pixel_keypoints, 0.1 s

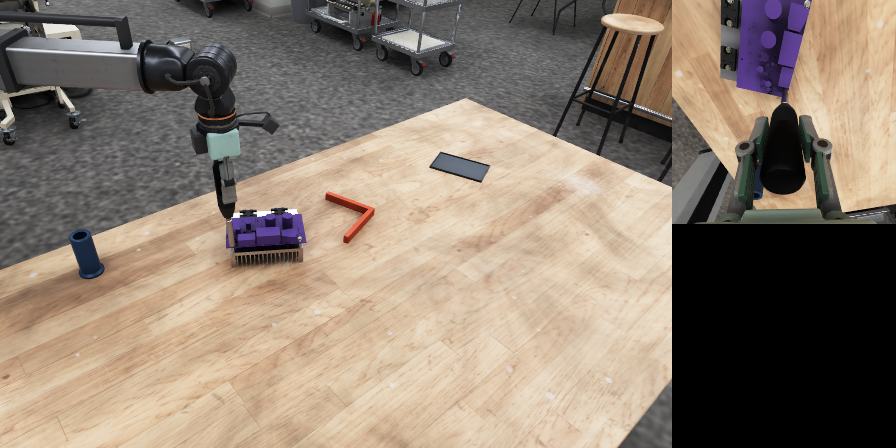R -206 -65 946, -3 79 61, 42 57 -71, 33. Base. Camera 723, 4 -79 -61

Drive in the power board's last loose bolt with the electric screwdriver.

R383365503388443497393458510 B500500500
